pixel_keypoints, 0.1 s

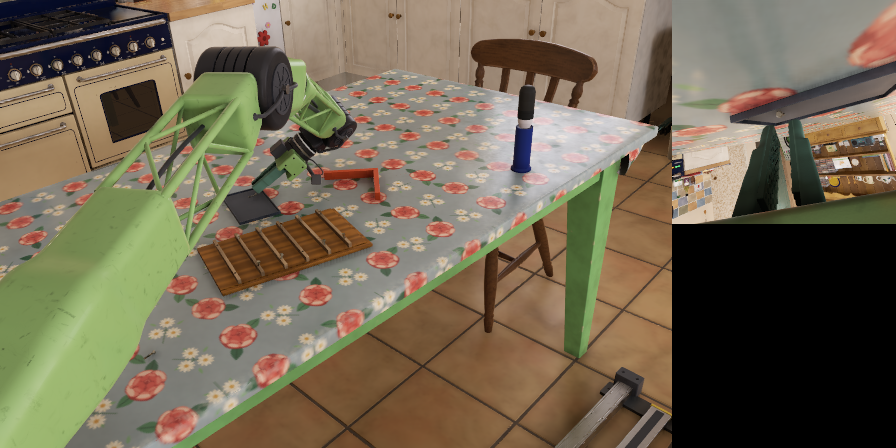R -194 -81 1394, -76 62 18, 19 48 -86, 12. Base. Camera 633, -7 -86 -50

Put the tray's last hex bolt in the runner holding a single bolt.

R453402501414447501415455501 B500500500
